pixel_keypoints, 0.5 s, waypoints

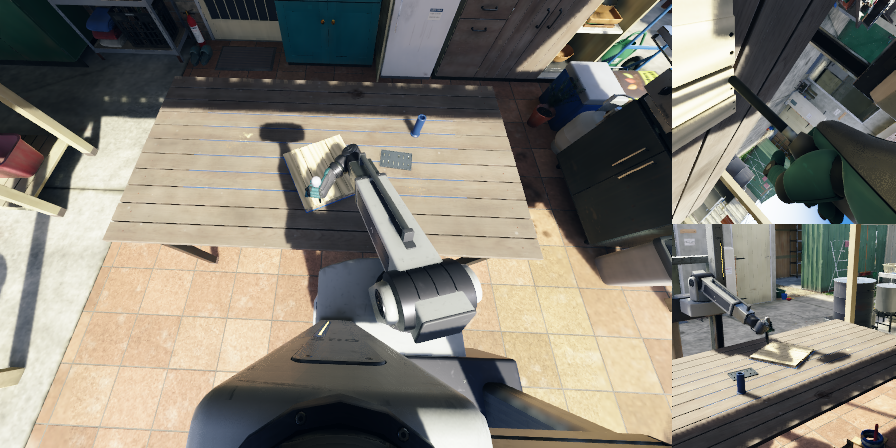R -129 -129 857, -99 7 9, 5 99 -13, 0, tips 36 64 103, 19 31 74, 5 29 74, -8 26 69, -20 27 71. Base. Camera 884, 0 -36 -93

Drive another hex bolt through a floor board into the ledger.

R496443489466443489466450489t499501499i501499496m500500501r499503484l503499476 B500500500
